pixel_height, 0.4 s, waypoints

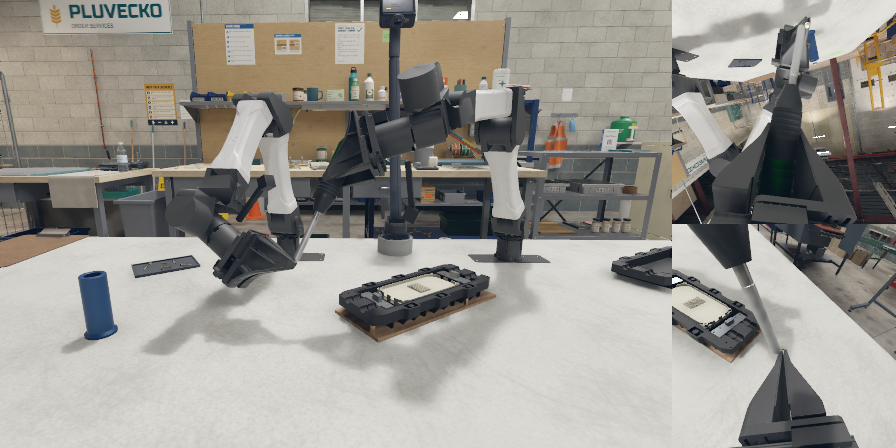R -77 194 570, 74 43 -51, -36 -39 -85, 2. L -5 65 618, -94 28 18, -29 -43 -86, 35. Camera 312, 0 22 98, 100 0 0

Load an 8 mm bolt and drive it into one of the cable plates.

R287264114501502503498 L332180247500500500490
